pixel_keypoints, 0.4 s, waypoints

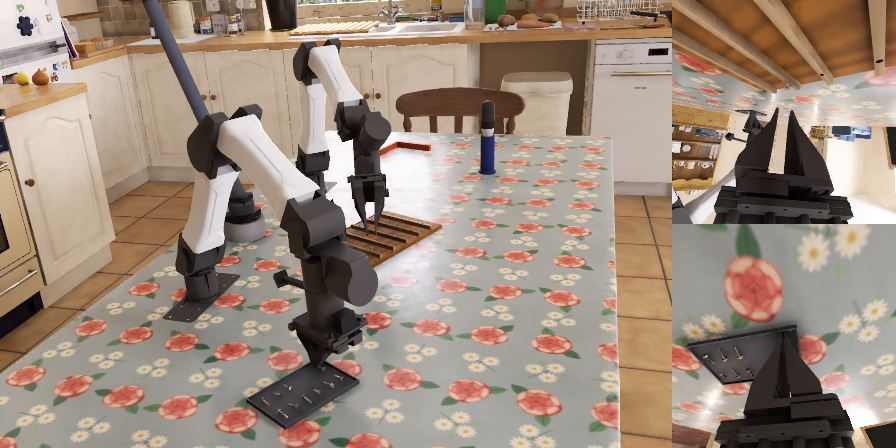R -34 219 1092, 10 93 34, 73 -31 61, 2. L 75 12 1441, 3 92 -40, 100 -6 -5, 15. Camera 1389, -7 -92 -38

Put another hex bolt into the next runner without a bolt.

R470572498478675501485668499 L535423489532497486519494488
